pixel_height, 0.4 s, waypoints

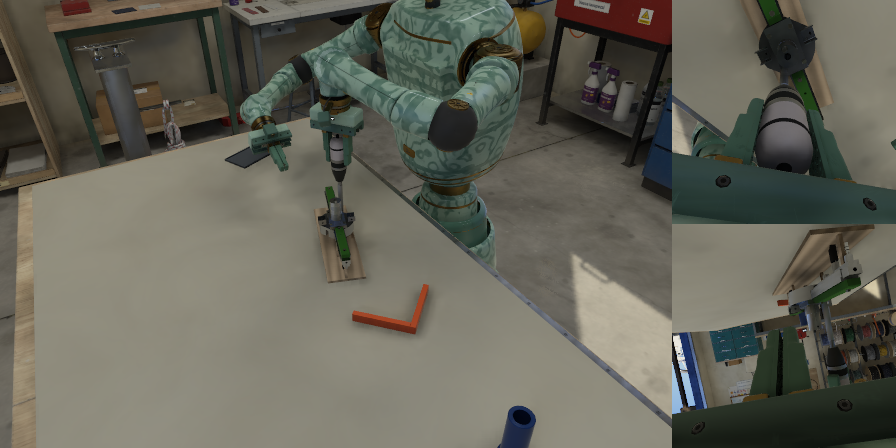R -175 659 1227, 40 44 -81, 90 0 44, 2. L -22 559 1070, 0 100 1, -87 0 49, 36. Base. Camera 779, -3 57 82, 100 5 0

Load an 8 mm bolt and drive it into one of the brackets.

R282165120500500500498 L338159213500500500465 B500500500
